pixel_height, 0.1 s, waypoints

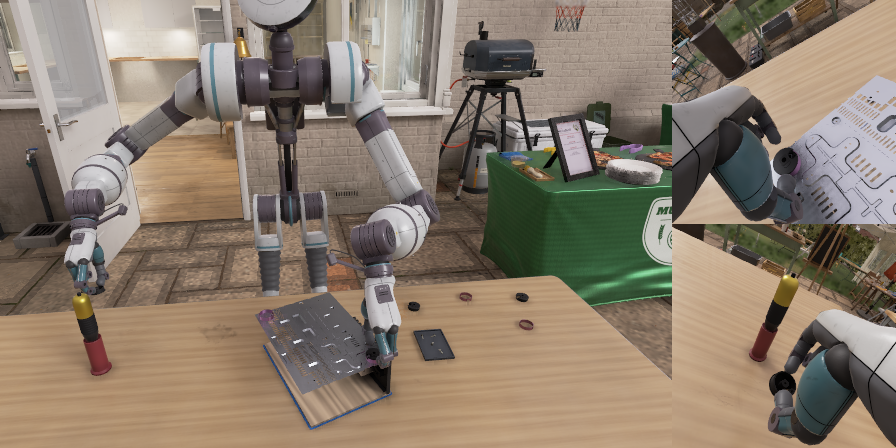R -652 653 1003, 16 97 -15, 1 -16 -99, 14, tips 24 34 133, 26 82 135, 9 56 79. L 83 665 761, -4 100 -2, -27 1 96, 29, tips 24 -24 134, 25 -92 135, 9 -54 93. Base. Camera 782, 0 42 91, 100 1 0

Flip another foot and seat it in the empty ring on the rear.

R099277170493492492486t501506498i501494497m500499500 L375352117500500501501t500500501i500500500m500500500 B500499501
